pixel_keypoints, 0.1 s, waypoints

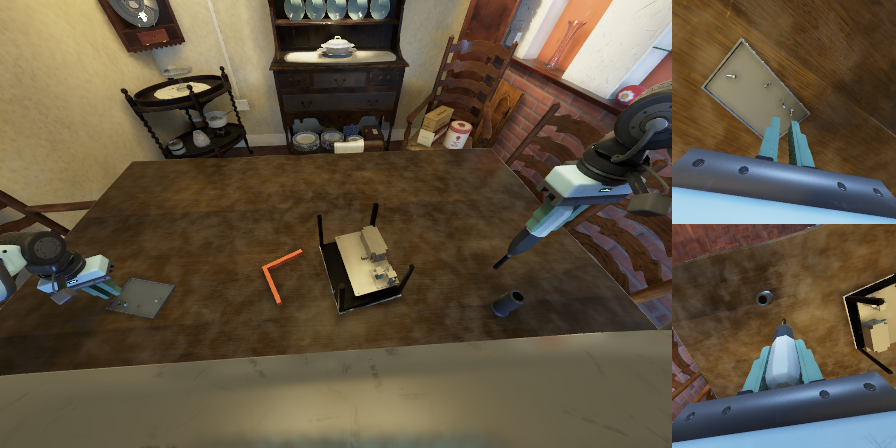R 405 -1 435, 0 65 76, -100 6 -5, 33. L -607 183 603, 0 65 76, -91 31 -27, 13. Base. Camera 637, 0 -64 -77

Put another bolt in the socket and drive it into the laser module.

R761422499717497499696499500 L235571516269605515280599513 B500500500
